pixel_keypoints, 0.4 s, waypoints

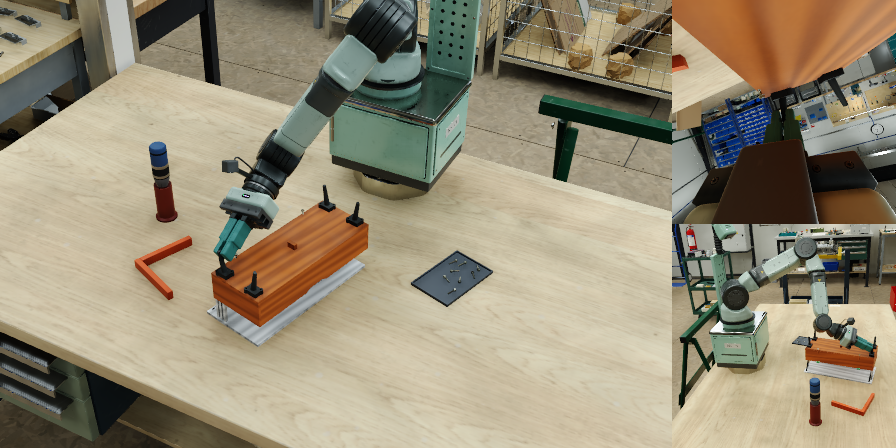R -205 51 1714, -44 83 -33, 80 20 -56, 7. Camera 1239, 0 -80 -61

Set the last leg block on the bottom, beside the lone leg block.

R421462500387539498394543501
